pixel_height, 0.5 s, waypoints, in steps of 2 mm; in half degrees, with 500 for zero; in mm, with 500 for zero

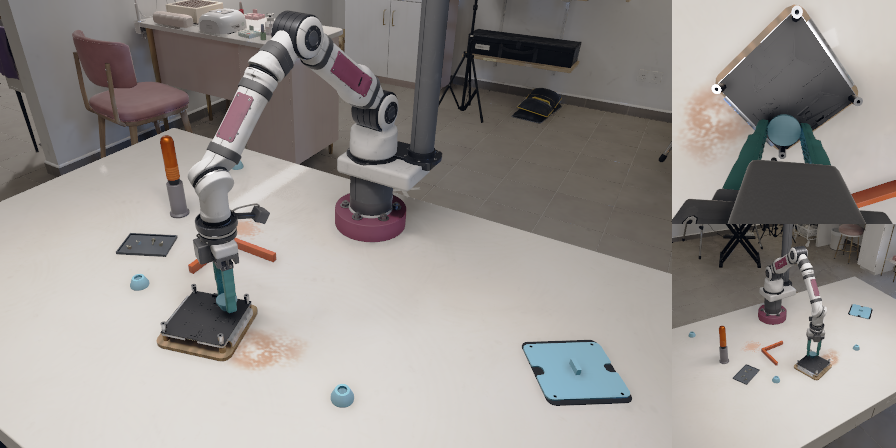R -200 640 760, -1 100 0, -49 0 87, 37. Camera 1455, 0 53 85, 100 0 0

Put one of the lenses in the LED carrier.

R226300404500500500495
